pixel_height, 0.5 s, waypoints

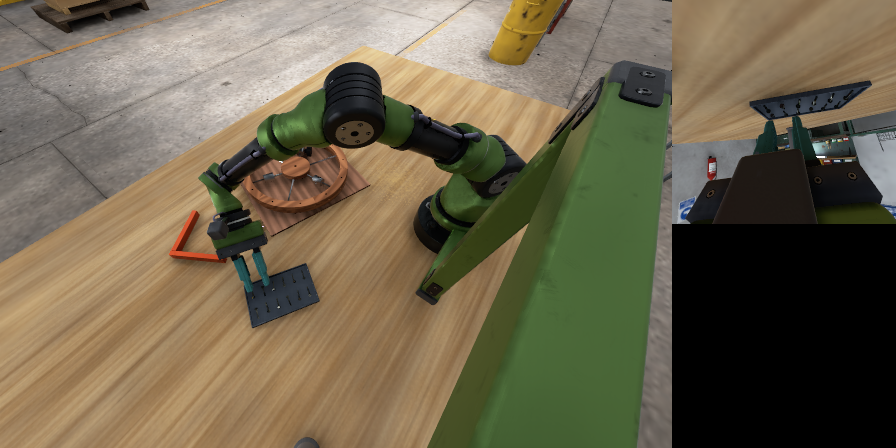R -166 491 178, 29 65 -70, 92 0 38, 24. Camera 534, 0 83 55, 100 0 0

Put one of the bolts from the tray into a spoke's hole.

R259284025500501500490
